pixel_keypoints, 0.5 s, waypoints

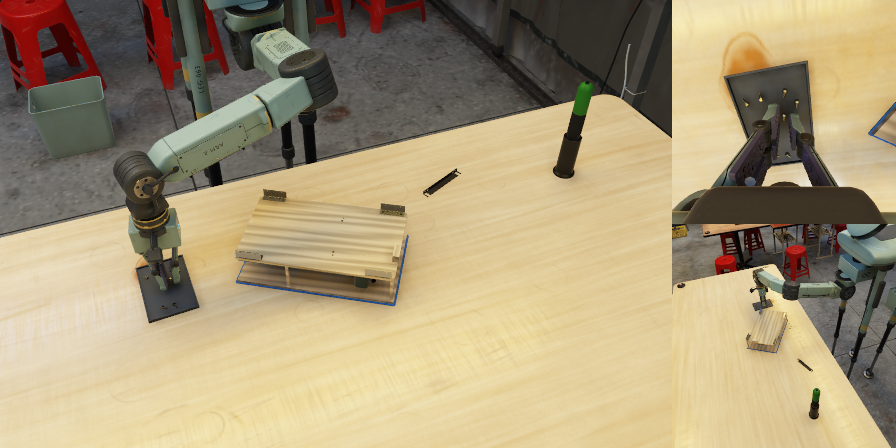R -324 100 1268, 3 73 68, 98 -16 13, 11. Base. Camera 1713, -3 -73 -68

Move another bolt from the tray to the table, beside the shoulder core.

R321511503328579503339577502
